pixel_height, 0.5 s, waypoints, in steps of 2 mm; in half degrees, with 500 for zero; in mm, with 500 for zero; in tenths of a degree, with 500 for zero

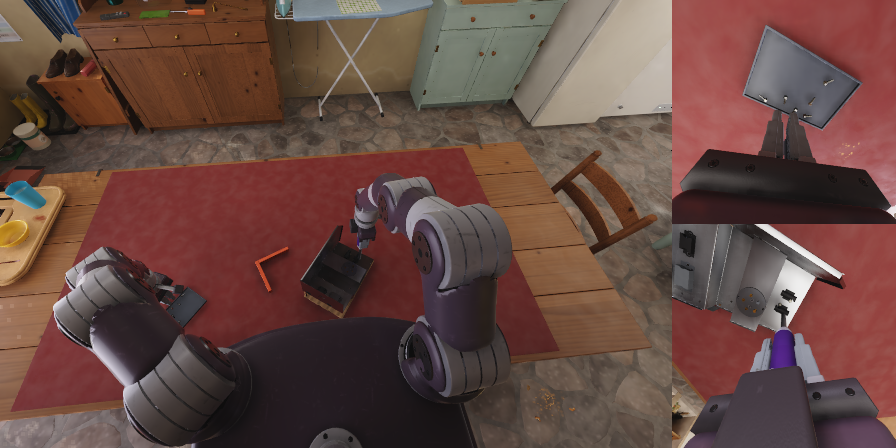R 90 842 474, 0 100 0, -13 0 99, 31. L -562 954 308, -6 100 2, -28 0 -96, 9. Base. Camera 1764, 0 84 54, 100 0 0

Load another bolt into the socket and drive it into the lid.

R362238463500497500490 L167298405500500500501 B500500500
